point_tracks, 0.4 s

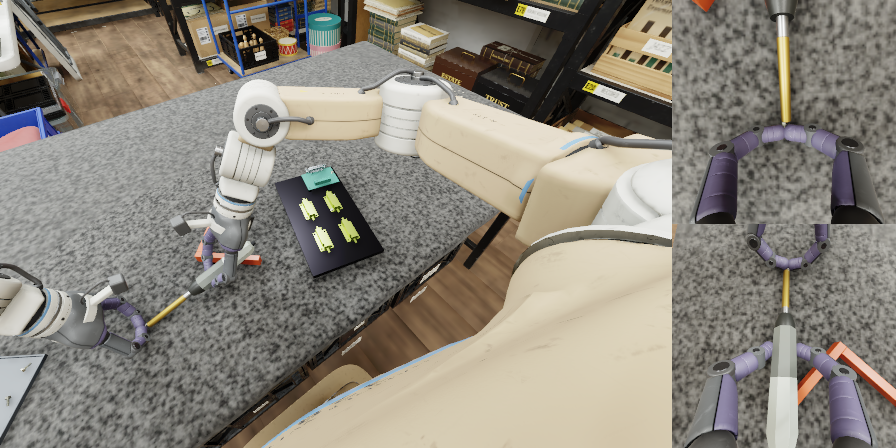R -225 91 517, -42 78 47, -60 -62 50, 20, tips 0 -18 146, 0 18 146. L -341 185 503, 24 44 87, 60 63 -49, 0, tips 0 7 130, 0 -6 131. Base. Head -37 52. Camera 511, 0 -61 -79
0: (227.9, 221.3, 0.461)
1: (216.7, 280.2, 0.507)
2: (208.3, 264.8, 0.527)
3: (0.000, -0.018, 0.146)
4: (0.000, 0.018, 0.146)
10: (74.1, 316.8, 0.399)
11: (145.6, 331.6, 0.498)
12: (142.5, 322.5, 0.507)
13: (0.000, 0.007, 0.130)
14: (0.000, -0.006, 0.131)
base: (0.000, 0.000, 0.000)
head: (-0.646, 0.907)

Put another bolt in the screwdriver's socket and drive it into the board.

0: (223.7, 223.0, 0.459)
1: (211.2, 279.0, 0.509)
2: (206.0, 269.2, 0.521)
3: (0.000, 0.014, 0.128)
4: (0.000, -0.027, 0.115)
10: (75.1, 317.0, 0.400)
11: (146.2, 331.8, 0.499)
12: (143.1, 322.7, 0.508)
13: (0.000, -0.001, 0.126)
14: (0.000, 0.008, 0.120)
